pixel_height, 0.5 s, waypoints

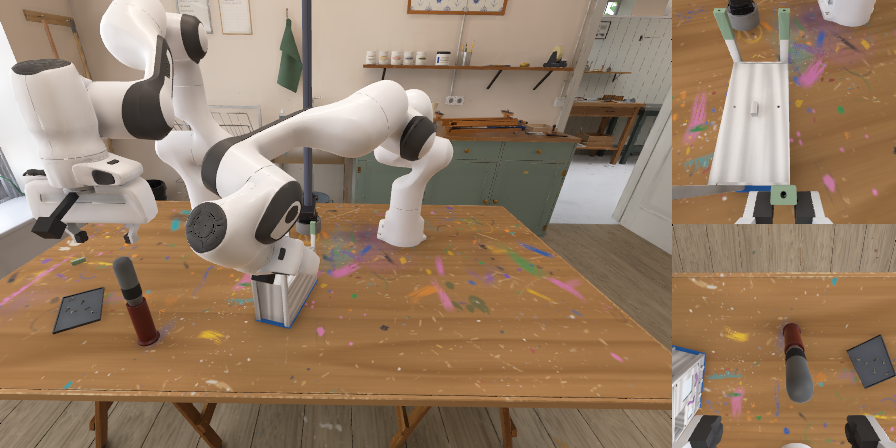R -420 288 503, 0 100 0, -100 0 1, 80. L -117 389 577, 21 67 71, 96 0 -28, 13. Camera 591, 1 45 89, 100 -1 0

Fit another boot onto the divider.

R104235303 L280265190500500500487
